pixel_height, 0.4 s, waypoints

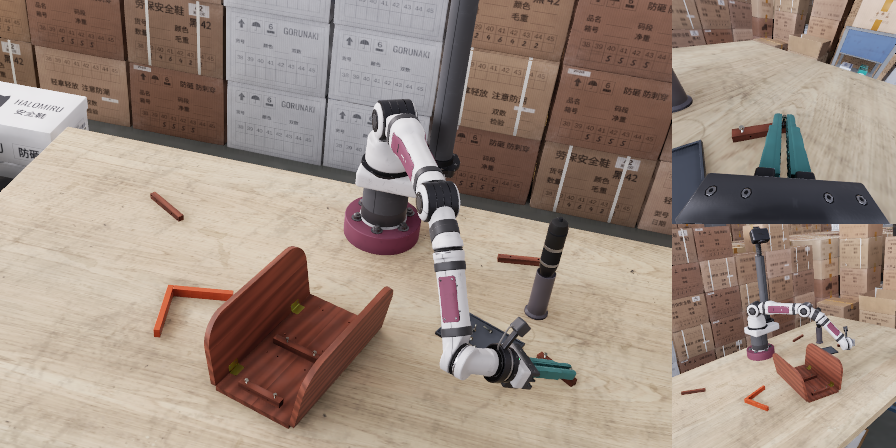R 508 1167 1174, 90 34 27, 30 -4 -95, 6. Camera 1195, 4 59 81, 100 -7 0

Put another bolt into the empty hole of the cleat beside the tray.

R565370028500500500515
